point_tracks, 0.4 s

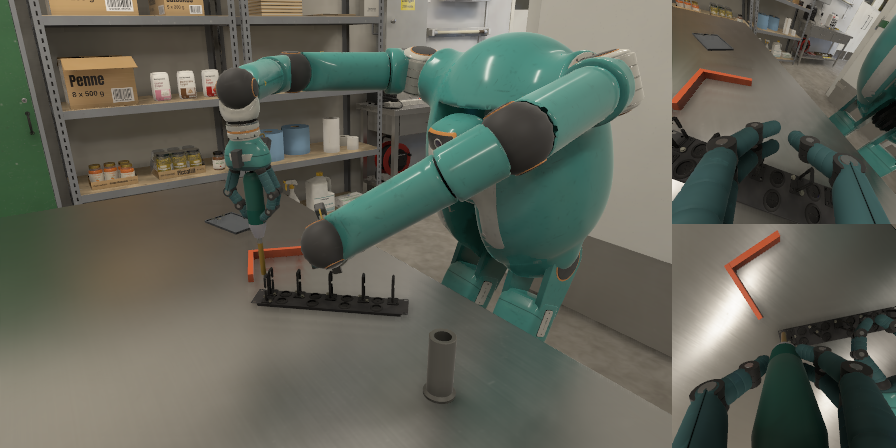R -157 -25 954, 8 92 39, 95 6 -32, 26, tips 0 -22 145, 12 20 146, -12 22 146. L 3 58 953, 9 12 99, 97 -24 -5, 8, tips 0 13 146, 12 -12 147, -12 -12 146. Base. Camera 1259, -2 -93 -36
0: (245.7, 150.5, 0.908)
1: (244.4, 209.8, 0.962)
2: (265.4, 210.9, 0.947)
3: (0.000, -0.022, 0.145)
4: (0.012, 0.020, 0.146)
5: (-0.012, 0.022, 0.146)
10: (331.0, 248.5, 0.834)
11: (343.7, 251.0, 0.952)
12: (329.8, 254.4, 0.953)
13: (0.000, 0.013, 0.146)
14: (0.012, -0.012, 0.147)
15: (-0.012, -0.012, 0.146)
base: (0.000, 0.000, 0.000)

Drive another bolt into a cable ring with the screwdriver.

0: (248.9, 160.8, 0.915)
1: (250.8, 219.3, 0.966)
2: (264.9, 220.2, 0.956)
3: (0.000, 0.005, 0.132)
4: (0.012, 0.002, 0.140)
5: (-0.012, -0.001, 0.137)
10: (331.3, 248.3, 0.834)
11: (344.0, 250.8, 0.952)
12: (329.9, 254.3, 0.953)
